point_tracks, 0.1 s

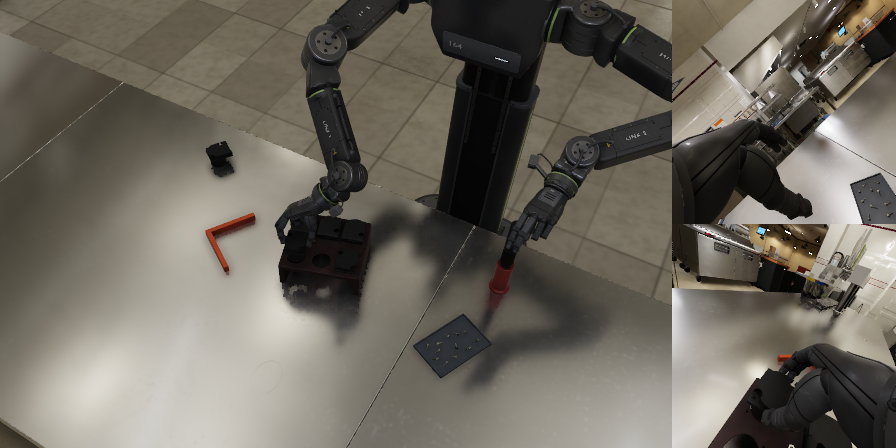R -90 37 1540, -10 86 51, -98 -18 10, 45, tips 13 12 105, 20 69 105, 5 69 104, -8 36 47, -18 35 43. L 365 32 1330, -31 86 41, 54 -20 82, 69, tips 13 2 105, 20 -80 105, 6 -80 106, -8 -34 55, -18 -33 50. Base. Camera 1326, 0 -65 -76
0: (299.6, 193.2, 1.480)
1: (309.3, 241.8, 1.537)
2: (281.8, 236.8, 1.543)
3: (0.013, 0.012, 0.105)
4: (0.020, 0.069, 0.105)
5: (0.005, 0.069, 0.104)
6: (-0.008, 0.036, 0.047)
7: (-0.018, 0.035, 0.043)
10: (546.3, 185.8, 1.281)
11: (526.6, 234.5, 1.367)
12: (512.5, 244.5, 1.294)
13: (0.013, 0.002, 0.105)
14: (0.020, -0.080, 0.105)
15: (0.006, -0.080, 0.106)
16: (-0.008, -0.034, 0.055)
17: (-0.018, -0.033, 0.050)
base: (0.000, 0.000, 0.000)

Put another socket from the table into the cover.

0: (300.6, 191.7, 1.488)
1: (306.2, 240.9, 1.541)
2: (284.9, 236.8, 1.545)
3: (0.015, 0.027, 0.102)
4: (0.019, 0.061, 0.105)
5: (0.006, 0.062, 0.103)
10: (546.3, 185.9, 1.281)
11: (526.6, 234.5, 1.367)
12: (512.5, 244.6, 1.294)
13: (0.012, 0.001, 0.105)
17: (-0.018, -0.033, 0.049)
